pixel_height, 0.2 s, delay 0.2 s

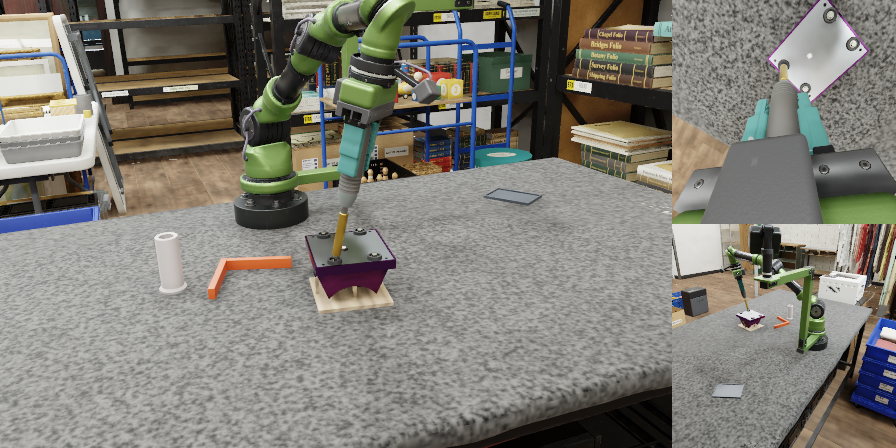R 17 225 883, -23 97 8, 44 3 90, 31. Camera 467, -1 34 94, 100 4 0

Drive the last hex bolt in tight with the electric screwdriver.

R353164241500500500469
